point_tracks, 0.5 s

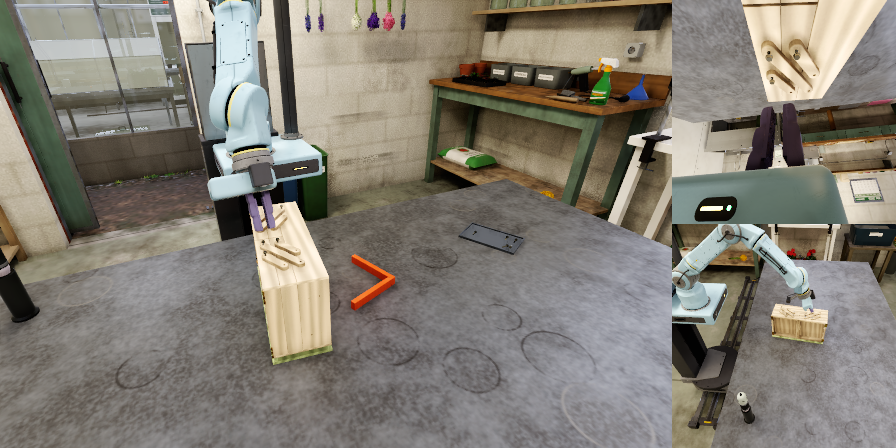R -118 -4 608, 21 97 8, 88 -23 41, 10. Base. Camera 521, -2 -88 -48
0: (249.5, 151.1, 0.598)
1: (257.3, 223.0, 0.602)
2: (274.3, 219.0, 0.614)
base: (0.000, 0.000, 0.000)

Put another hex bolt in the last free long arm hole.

0: (250.5, 150.9, 0.598)
1: (258.3, 222.7, 0.602)
2: (275.3, 218.7, 0.615)
base: (0.001, 0.098, 0.000)
